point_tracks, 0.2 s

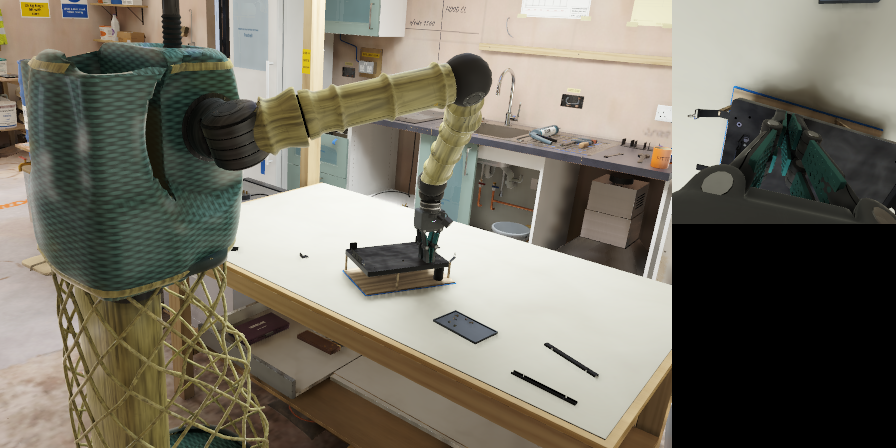R 280 95 1839, -2 95 31, -93 9 -35, 7. Base. Camera 800, 4 -94 -34
0: (428.5, 216.6, 1.802)
1: (429.4, 253.3, 1.843)
2: (421.9, 254.2, 1.834)
base: (0.000, 0.000, 0.000)

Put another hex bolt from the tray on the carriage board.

0: (428.3, 217.6, 1.803)
1: (429.3, 254.2, 1.844)
2: (421.7, 255.1, 1.835)
